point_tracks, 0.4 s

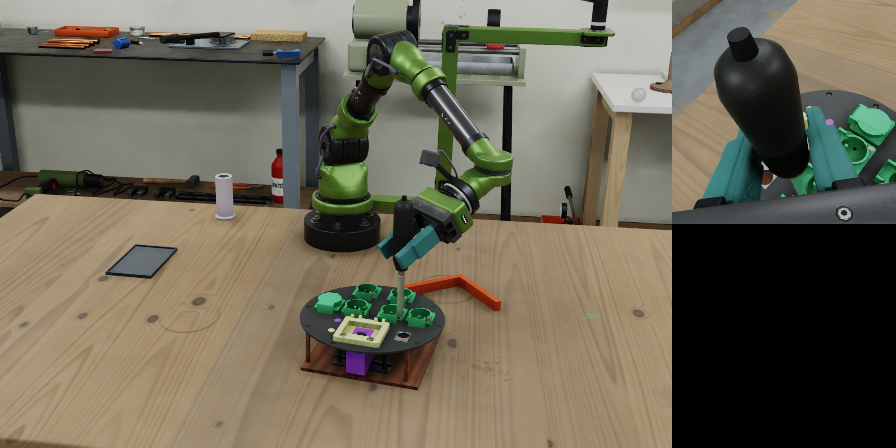R 94 45 1323, -74 63 -24, -52 -31 79, 36. Camera 1466, 1 -93 -36
0: (449.4, 204.2, 1.353)
1: (405.7, 258.1, 1.301)
2: (384.9, 246.1, 1.346)

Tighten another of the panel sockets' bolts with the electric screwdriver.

0: (449.2, 207.5, 1.354)
1: (398.8, 257.7, 1.317)
2: (391.3, 253.3, 1.333)
